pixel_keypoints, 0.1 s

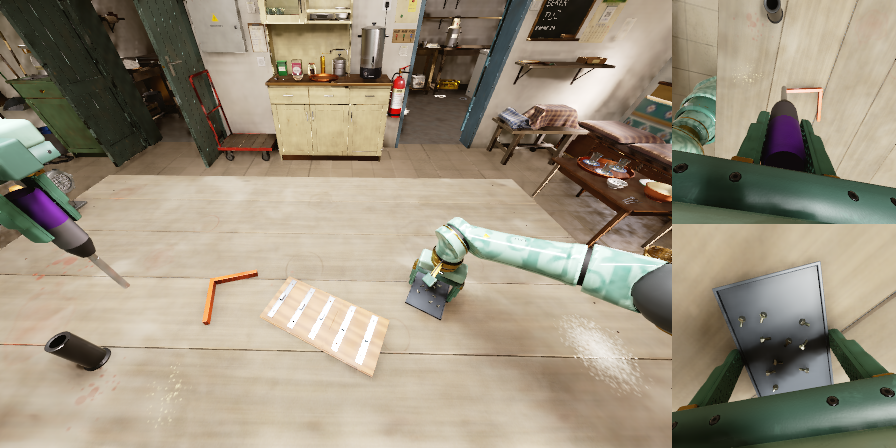R 271 183 643, 0 73 68, -86 -35 38, 96. L -392 -1 310, 0 73 68, 2 -68 73, 33. Base. Camera 1344, 0 -73 -68

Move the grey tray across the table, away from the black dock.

R606555501617610496571578505 L128367497231482487202513510 B500500500
